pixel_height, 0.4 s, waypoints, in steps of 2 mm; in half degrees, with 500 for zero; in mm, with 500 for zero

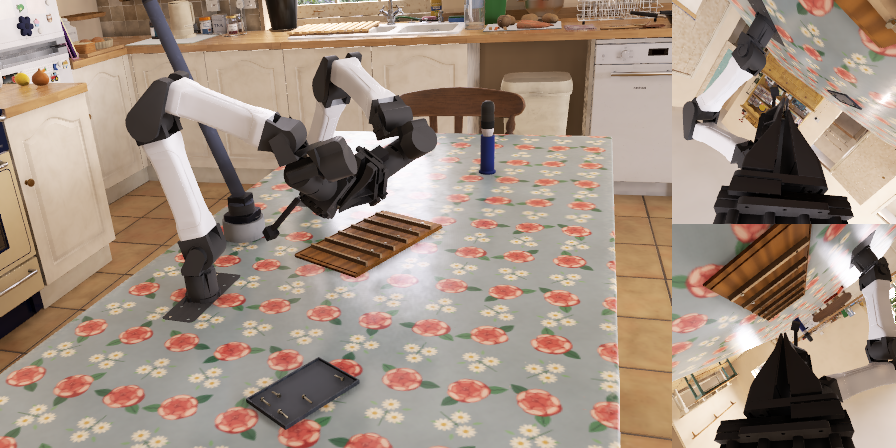R -49 497 1265, 39 54 75, -65 -42 64, 2. L -25 489 1284, -77 27 -58, 64 44 -64, 6. Camera 1389, -3 38 92, 100 7 0

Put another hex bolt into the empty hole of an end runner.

R329213446500500499515 L340206450500500500498
